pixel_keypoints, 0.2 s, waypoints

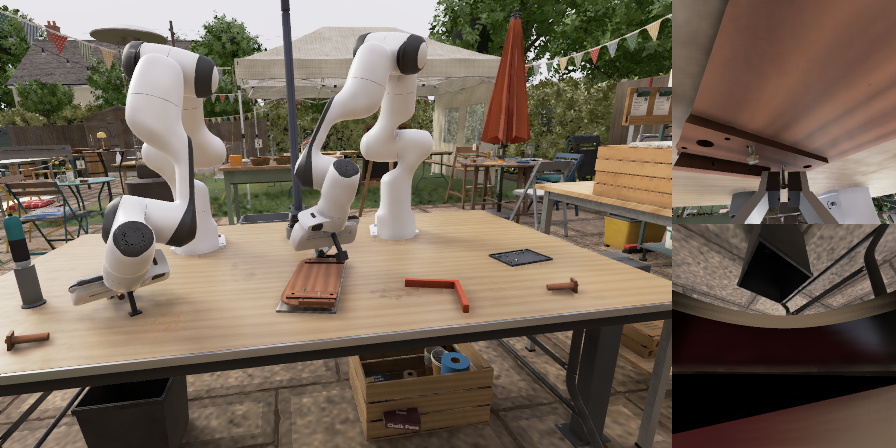R -532 167 866, -52 50 69, -71 20 -67, 32. L -47 84 1023, -26 80 53, -83 9 -54, 6. Camera 380, -3 -97 -25

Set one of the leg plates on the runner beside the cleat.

R290570500290597488280601513 L493492500480543502486541497
